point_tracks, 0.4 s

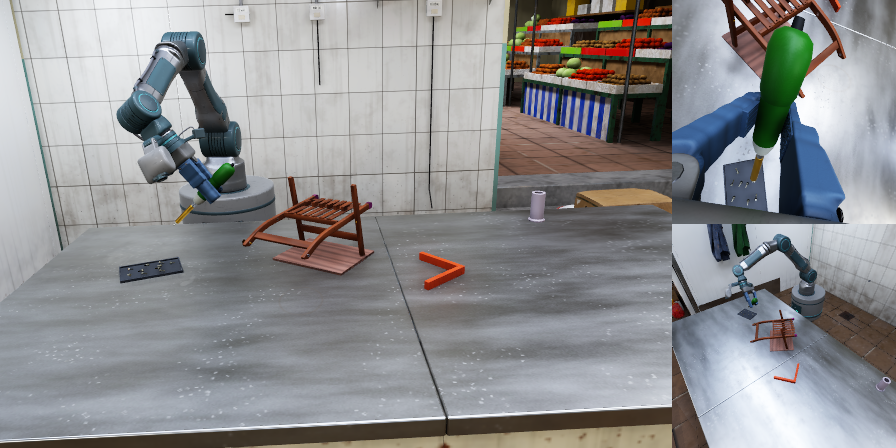R -291 -67 1282, 62 75 23, 1 29 -96, 25. Base. Camera 534, -3 -95 -32
0: (177.3, 155.4, 1.254)
1: (214.2, 192.4, 1.304)
2: (210.2, 197.0, 1.261)
base: (0.000, 0.000, 0.000)

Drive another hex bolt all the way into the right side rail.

0: (204.6, 141.3, 1.241)
1: (247.9, 172.3, 1.271)
2: (246.5, 174.1, 1.252)
